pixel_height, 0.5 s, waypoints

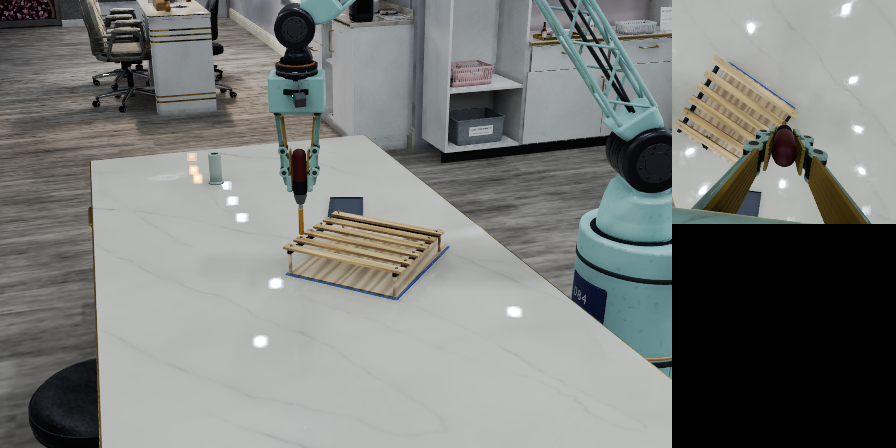R -88 568 1666, 0 100 3, -100 0 3, 32. Base. Camera 786, 0 38 93, 100 1 0

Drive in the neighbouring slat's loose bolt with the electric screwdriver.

R298179219499500499483 B500500500
